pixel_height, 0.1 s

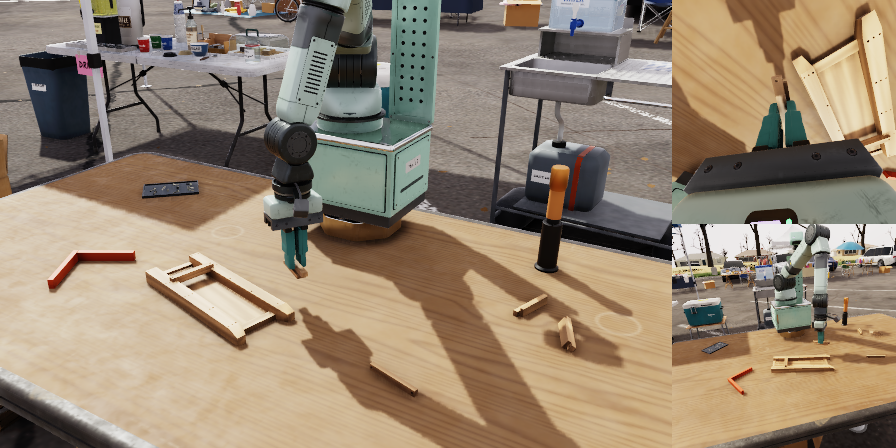R -76 525 1038, 1 100 -3, -92 0 -40, 11. Camera 616, 0 40 92, 100 0 0

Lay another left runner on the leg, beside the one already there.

R277257091500529500497
